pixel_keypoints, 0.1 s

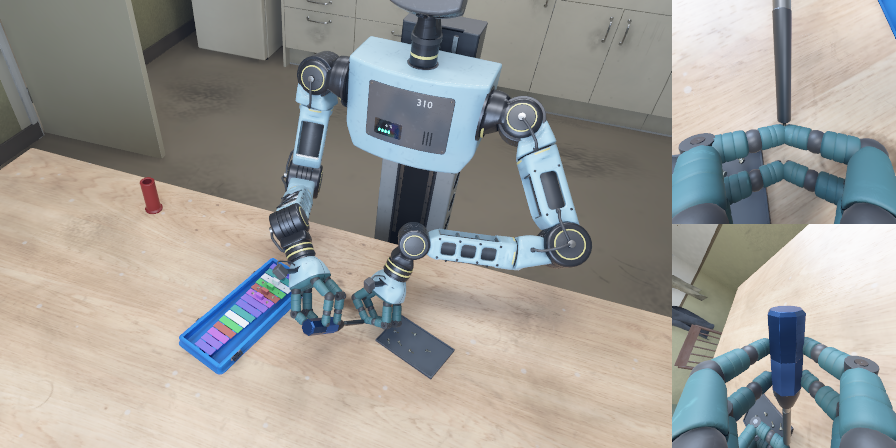R -23 195 1050, 34 90 -28, -74 44 51, 21, tips 19 -17 129, 19 20 131, -19 21 131, -19 -17 129. L 71 224 1183, -42 86 30, -64 -51 57, 0, tips 18 5 108, 19 -4 108, -19 -6 108, -19 5 109. Base. Camera 987, 3 -74 -67

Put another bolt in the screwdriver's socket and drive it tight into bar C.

R468562500492641504483649497t500522490i500462477m500462477r500534479 L555582500t500503500i500497500m500497500r500503500 B500500500
